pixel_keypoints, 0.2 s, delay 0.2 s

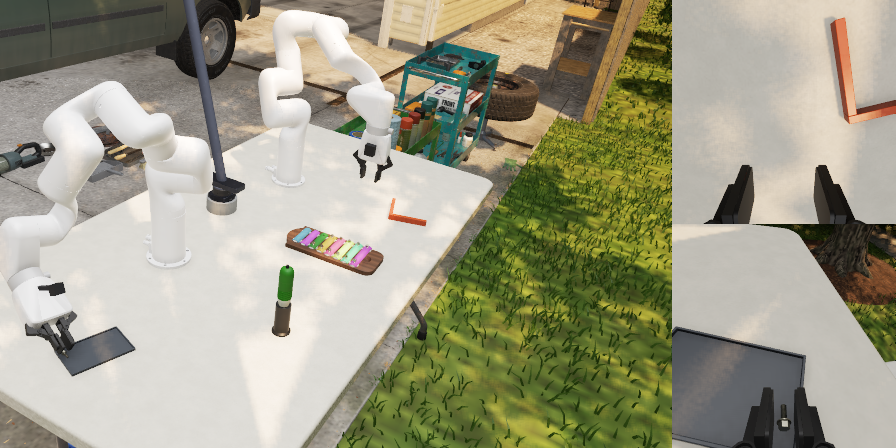R -613 260 1364, 58 78 -22, -58 21 -79, 15. L 117 -173 2073, -12 86 49, 90 31 -31, 45. Camera 1010, 12 -86 -49

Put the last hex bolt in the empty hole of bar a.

R201610502234670502219679502 L539374500542427500525419500
